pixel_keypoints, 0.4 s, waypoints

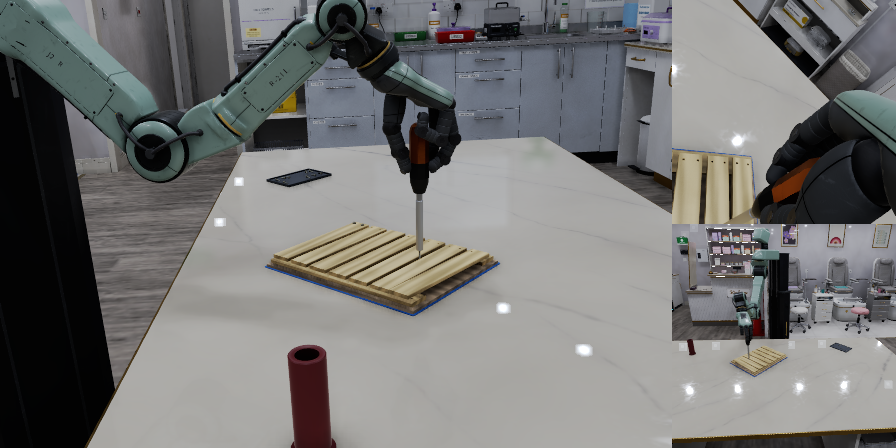R 130 -99 1054, 4 95 31, 96 -12 25, 19, tips 19 36 148, 31 72 149, 8 76 149, -14 51 67. Base. Camera 445, -5 -95 -32

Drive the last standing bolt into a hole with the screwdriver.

R544278626540381623553379619t502538484i498484494m499478490 B500500500
